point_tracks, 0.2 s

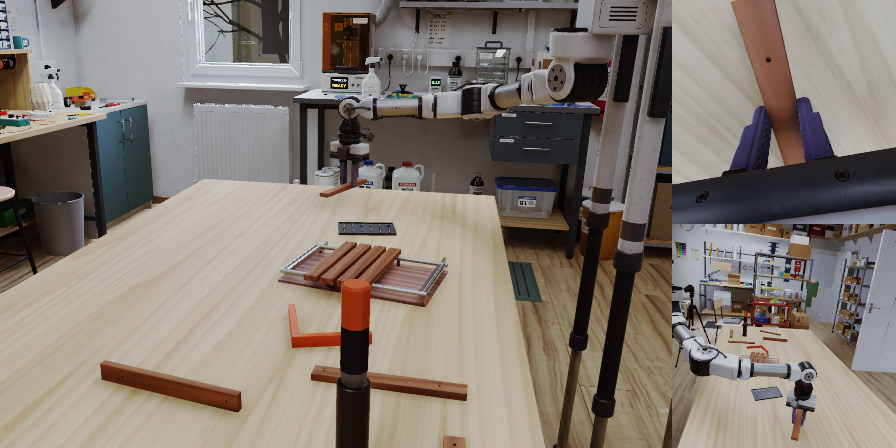R 39 -124 1905, -1 96 28, 84 16 -51, 25. Base. Camera 494, 1 -96 -29
0: (348.7, 142.2, 1.871)
1: (341.5, 180.9, 1.917)
2: (354.4, 182.8, 1.894)
base: (0.000, 0.000, 0.000)

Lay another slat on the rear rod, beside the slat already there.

0: (347.8, 143.4, 1.841)
1: (343.9, 183.3, 1.878)
2: (350.2, 184.0, 1.871)
